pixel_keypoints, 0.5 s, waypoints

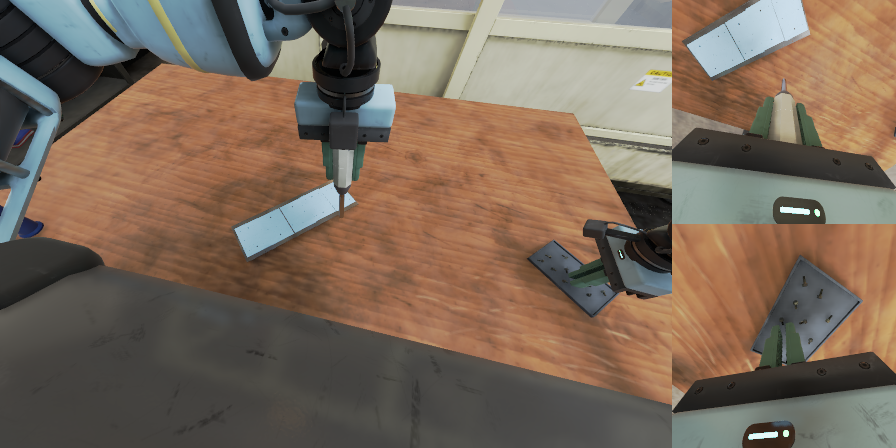R 507 115 466, 0 53 85, 30 -81 51, 7. L 11 -85 355, 0 53 85, 100 5 -3, 30. Base. Camera 1246, 0 -53 -85

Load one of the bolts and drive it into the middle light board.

R798551533736595523733573528 L508303497516419498495418497 B500500500
